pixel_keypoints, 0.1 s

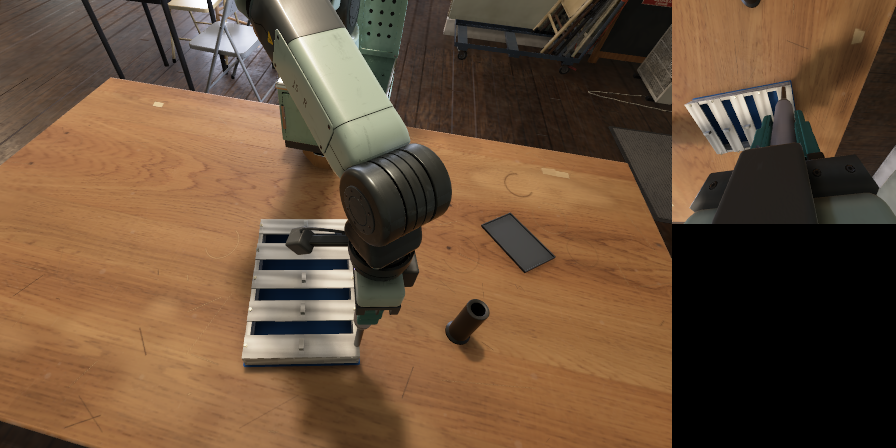R 43 111 470, -3 61 79, 3 79 -61, 30. Camera 651, 4 -61 -79

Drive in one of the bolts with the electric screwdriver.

R541551511529610488530629528
